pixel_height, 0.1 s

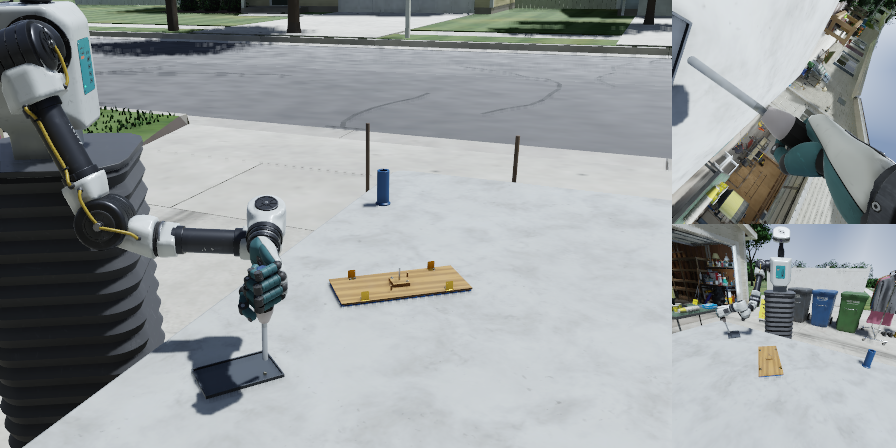R -167 507 958, -59 22 -77, 80 22 -55, 0, tips 35 64 102, 20 38 67, 5 35 68, -9 32 63, -23 34 57. Base. Camera 692, 0 35 94, 100 1 0

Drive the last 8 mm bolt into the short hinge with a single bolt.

R236307186501500500500t500501499i501509491m500509494r499510487l501509495 B500500500
